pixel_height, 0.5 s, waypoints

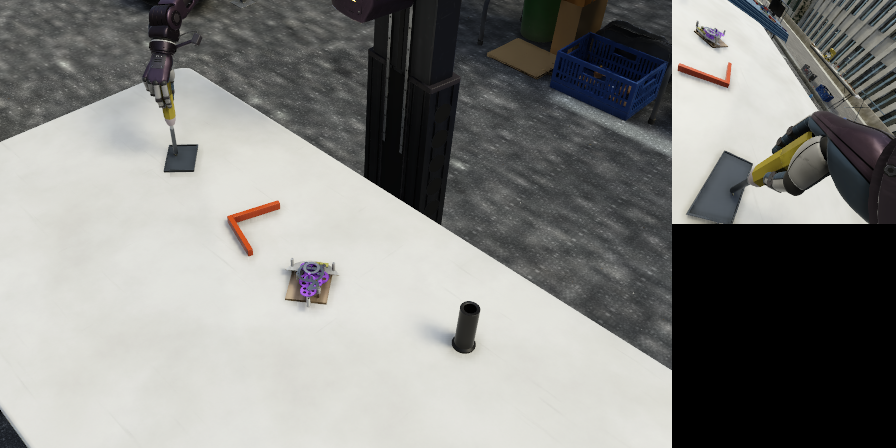R -413 990 1565, 1 100 -8, -16 -8 -98, 22, tips 14 14 104, 20 47 105, 6 49 105, -8 36 47, -18 35 43. Base. Camera 1164, 0 66 75, 100 -1 0

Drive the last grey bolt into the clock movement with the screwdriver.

R167103170501500499485t499512498i498496498m499491495r500500500l500500500 B500500500
